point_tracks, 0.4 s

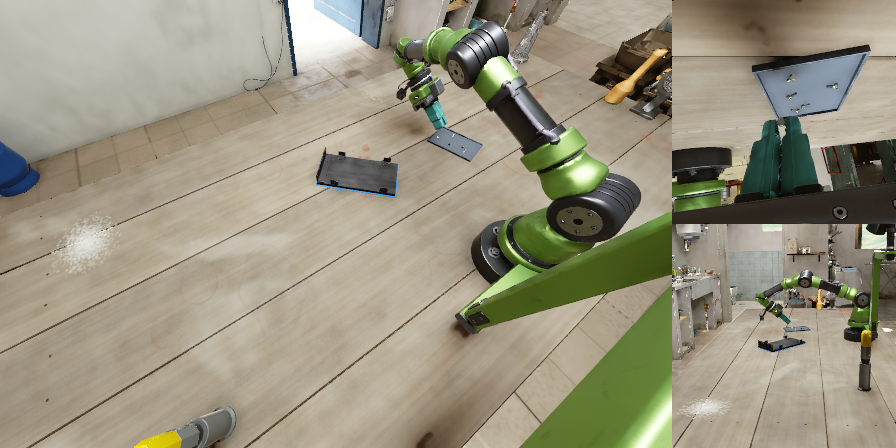R 318 -308 733, 57 75 34, 63 -66 40, 6. Camera 531, 0 -52 -85
0: (421.5, 85.2, 0.693)
1: (437.1, 124.4, 0.728)
2: (441.0, 120.2, 0.739)

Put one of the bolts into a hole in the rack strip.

0: (404.5, 77.9, 0.625)
1: (413.2, 123.5, 0.690)
2: (416.7, 119.2, 0.700)
